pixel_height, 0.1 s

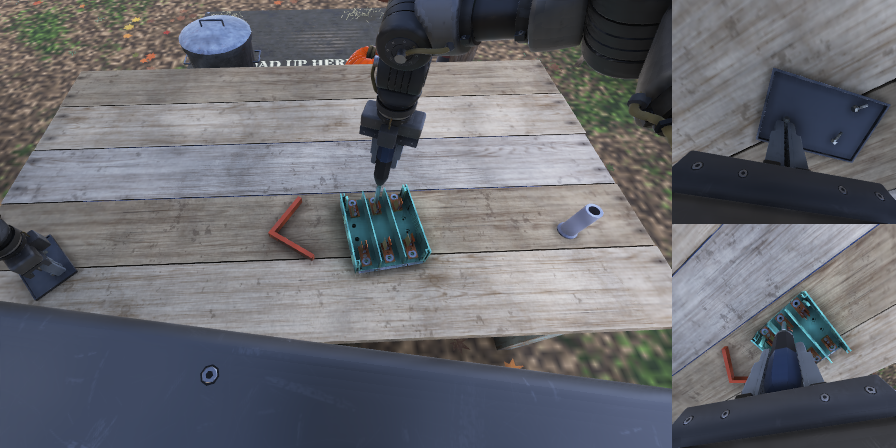R 104 495 445, 0 100 0, 95 0 -32, 33. L -662 678 268, 0 100 0, -78 0 63, 3. Base. Head 7 60. Camera 693, 0 87 50, 100 0 0

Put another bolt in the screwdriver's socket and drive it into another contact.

R383158198500500500467 L055268015500500500497 B500500500
